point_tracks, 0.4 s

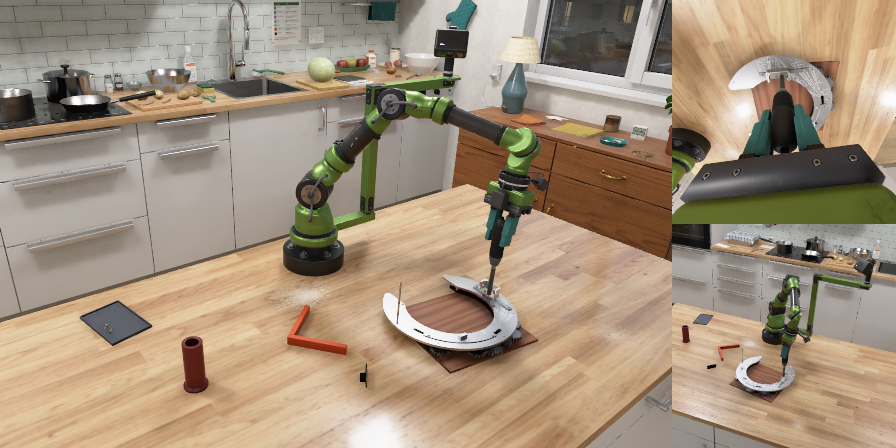R 372 32 1263, -15 93 34, 60 36 -72, 30. Camera 747, 3 -91 -42
0: (510.9, 187.2, 1.223)
1: (488.4, 232.8, 1.281)
2: (506.2, 241.1, 1.245)

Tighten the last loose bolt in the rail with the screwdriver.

0: (511.9, 180.9, 1.217)
1: (494.6, 229.6, 1.264)
2: (501.7, 232.8, 1.250)
